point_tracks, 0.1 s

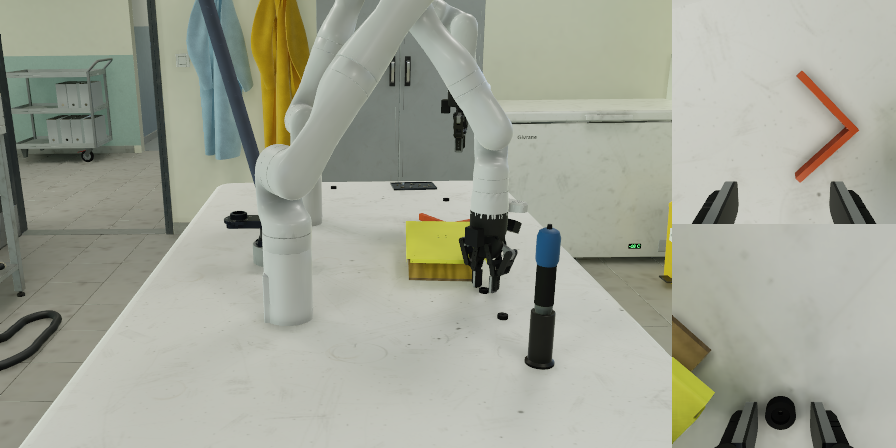R 310 113 1442, 1 96 28, 64 21 -74, 34. L 344 -224 1924, 2 96 28, -26 27 -93, 58. Camera 1303, -1 -96 -28
0: (487.5, 222.0, 1.409)
1: (474.3, 274.1, 1.462)
2: (495.2, 281.1, 1.422)
10: (460.6, 98.2, 1.891)
11: (457.7, 144.3, 1.888)
12: (460.5, 139.7, 1.961)

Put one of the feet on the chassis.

0: (486.8, 224.0, 1.411)
1: (473.7, 275.9, 1.465)
2: (494.5, 283.0, 1.424)
10: (460.6, 98.1, 1.891)
11: (457.6, 144.3, 1.888)
12: (460.4, 139.7, 1.961)
